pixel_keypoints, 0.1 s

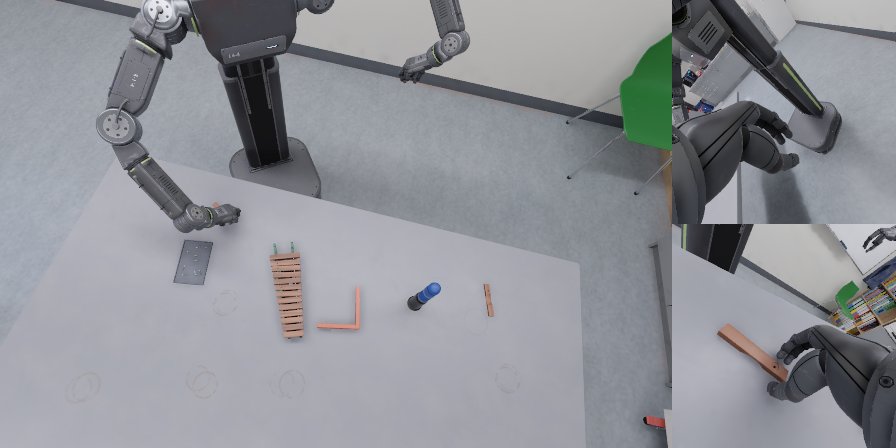R -372 -15 1214, -5 39 92, 74 -61 30, 33, tips 12 17 104, 20 62 105, 5 63 105, -8 34 55, -18 33 50. L 259 -504 1224, -4 40 92, 98 21 -5, 21, tips 12 -22 105, 20 -56 105, 5 -56 105, -8 -34 56, -18 -33 50. Base. Camera 1137, 5 -40 -92

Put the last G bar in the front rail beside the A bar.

R384469501387498502398487500t501503500i500496500m500496500r500500500l500500499 L582240500577285500568282500t500500500m500500500r500500499l500500499 B500500500
